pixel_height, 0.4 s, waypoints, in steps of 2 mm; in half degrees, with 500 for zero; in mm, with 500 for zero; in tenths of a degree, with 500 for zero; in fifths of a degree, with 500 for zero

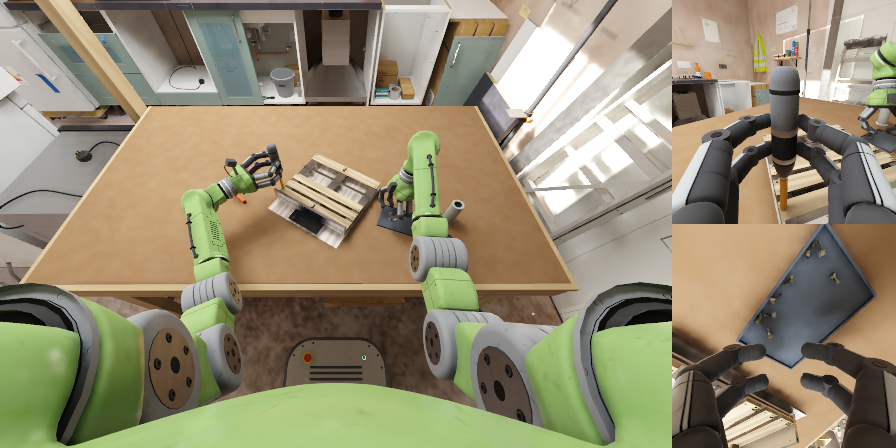R 187 662 461, -18 97 -16, 34 -9 -94, 34, tips 18 -25 130, 18 25 130, -18 25 130, -18 -25 130. L -201 537 568, 76 0 65, 65 2 -76, 23, tips 19 20 145, 18 -19 145, -18 -19 145, -18 20 146. Base. Head 0 58. Camera 1459, 0 85 53, 100 0 0

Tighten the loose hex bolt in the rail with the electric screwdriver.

R389211399500500500499i500500500m500500500r500500500 L274164458499500500486t500469483i501542475m501541476r501455471 B500500500
